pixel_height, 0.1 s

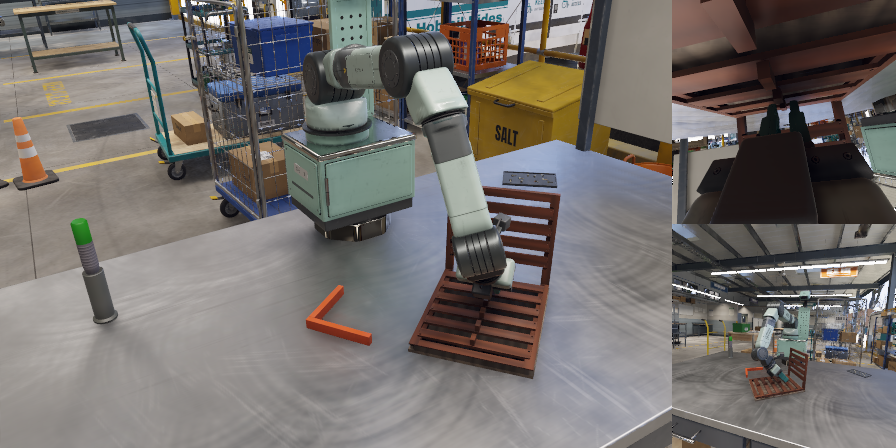R 263 614 944, 28 70 65, -92 -1 40, 18. Camera 656, -3 44 90, 100 6 0

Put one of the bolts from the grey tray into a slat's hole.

R489275061500500499500
